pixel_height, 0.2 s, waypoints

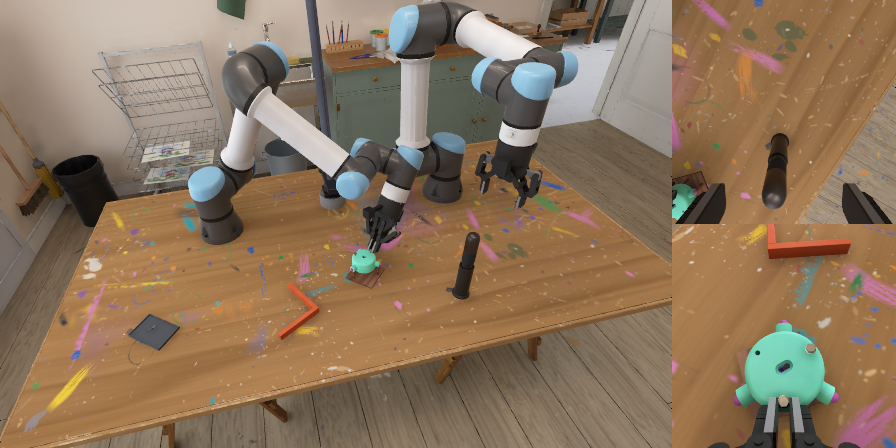R 72 764 837, -37 86 -34, -63 3 77, 8. L 367 541 747, 0 100 2, 67 1 -74, 82. Camera 853, -4 63 78, 100 6 0

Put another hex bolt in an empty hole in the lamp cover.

R374243090500500500515 L501194313500500500500
